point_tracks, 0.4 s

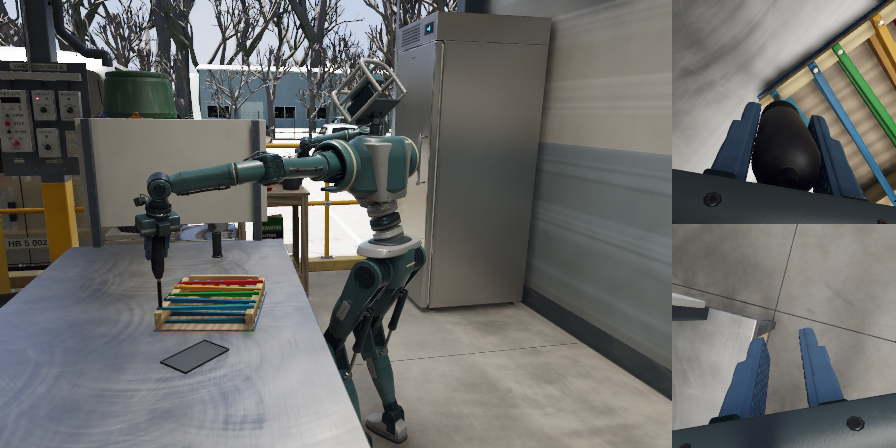R -190 -204 2417, -24 83 50, 78 -14 61, 24. L -512 85 1396, -18 90 39, 74 -14 66, 36. Base. Camera 1387, 1 -97 -22
0: (301.5, 159.8, 2.357)
1: (292.8, 182.0, 2.403)
2: (300.2, 181.2, 2.430)
10: (157.3, 214.6, 1.349)
11: (165.0, 251.2, 1.414)
12: (145.9, 254.6, 1.378)
base: (0.000, 0.000, 0.000)

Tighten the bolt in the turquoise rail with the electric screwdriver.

0: (301.3, 159.8, 2.357)
1: (292.6, 182.0, 2.403)
2: (300.0, 181.2, 2.430)
10: (157.0, 216.7, 1.351)
11: (159.2, 254.2, 1.405)
12: (151.8, 255.5, 1.391)
